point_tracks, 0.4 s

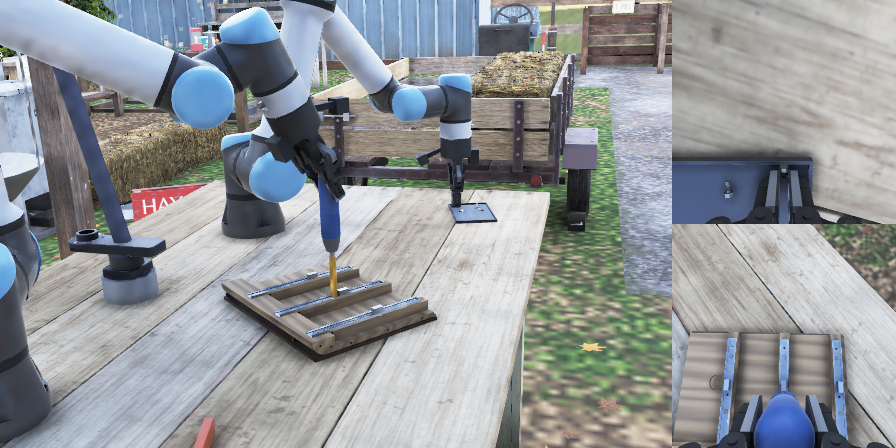R -14 -64 1197, 40 77 50, 57 21 -79, 31. L 297 -68 1838, 5 95 30, 2 -30 95, 6. Camera 524, -5 -95 -30
0: (294.3, 120.9, 1.137)
1: (317.6, 180.7, 1.217)
2: (335.6, 186.1, 1.176)
10: (454.9, 147.9, 1.803)
11: (454.5, 194.3, 1.850)
12: (455.9, 197.0, 1.826)

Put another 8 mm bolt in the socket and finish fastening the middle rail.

0: (294.4, 123.8, 1.138)
1: (322.9, 185.0, 1.206)
2: (329.9, 187.2, 1.190)
10: (454.5, 149.1, 1.803)
11: (453.8, 195.7, 1.850)
12: (455.1, 198.2, 1.827)
